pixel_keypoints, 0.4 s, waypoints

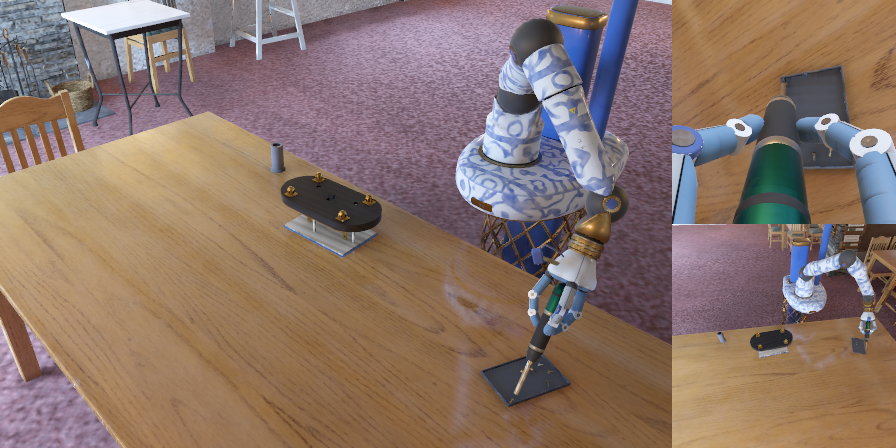R 400 192 1163, -39 91 13, 21 -5 98, 22, tips 0 -25 145, 16 8 145, -12 6 146. Base. Camera 933, 0 -84 -54

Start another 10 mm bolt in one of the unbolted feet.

R749580571720653548716655534t501533480i469471468m520484485
